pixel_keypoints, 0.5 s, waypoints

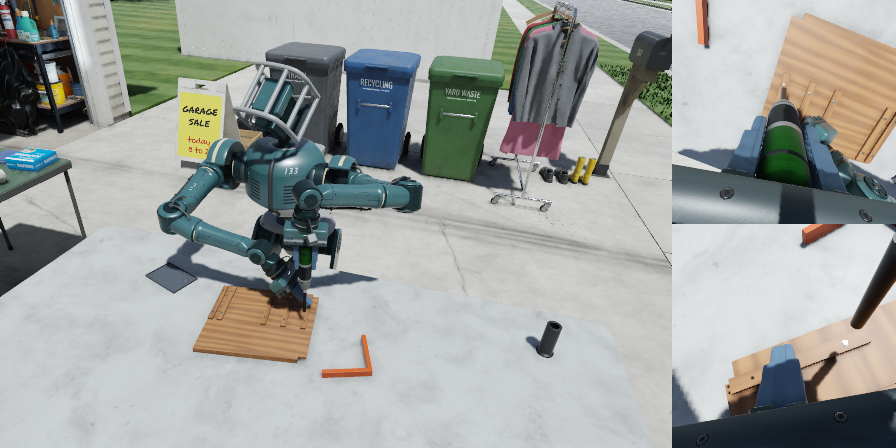R -87 235 1338, 65 73 20, -27 47 -84, 0. L -82 108 1186, -5 86 51, -100 -5 -2, 35. Base. Camera 930, 4 -86 -51

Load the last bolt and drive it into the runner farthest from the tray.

R426551500451593506450600493 L469498500464554500472555499 B500500500
